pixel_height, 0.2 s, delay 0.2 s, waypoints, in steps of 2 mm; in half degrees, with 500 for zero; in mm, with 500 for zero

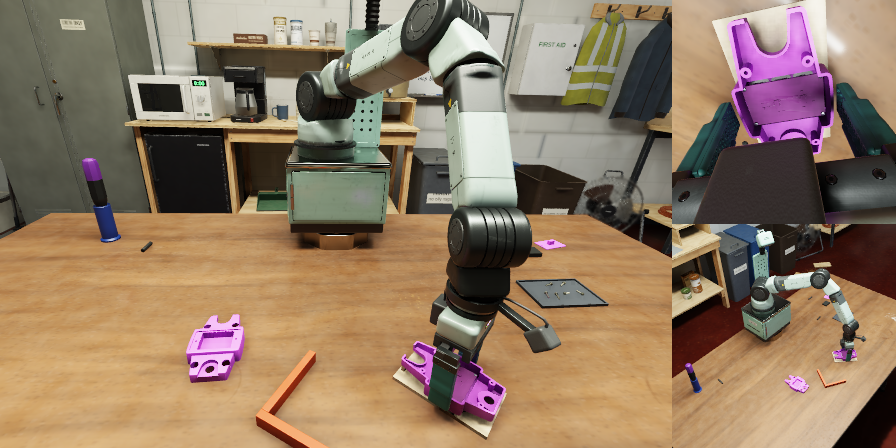R 185 393 354, 1 100 0, 65 0 76, 94. Camera 1187, 1 41 91, 100 -3 0

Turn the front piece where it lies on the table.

R455373397500500500483
